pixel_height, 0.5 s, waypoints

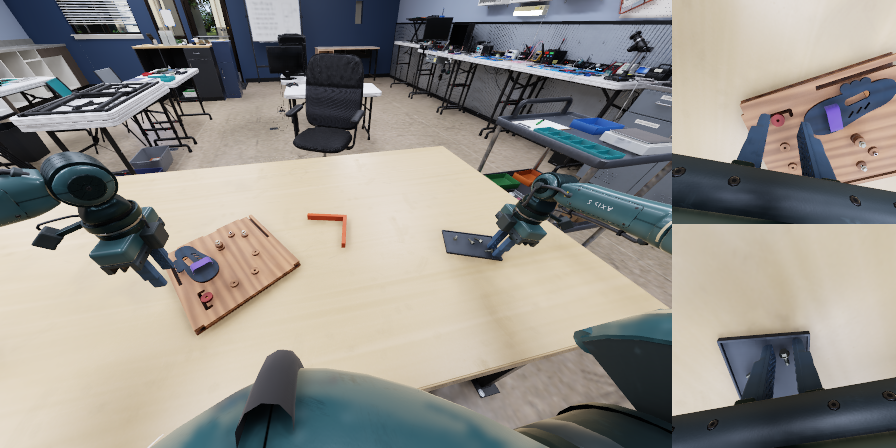R 454 478 429, -15 99 1, -4 0 -100, 21. L -341 364 265, 0 100 0, -20 0 98, 32. Base. Head -12 42. Camera 496, 0 67 75, 100 0 0

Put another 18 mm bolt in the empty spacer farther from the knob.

R494248016500499500481 L161272131 B500500500
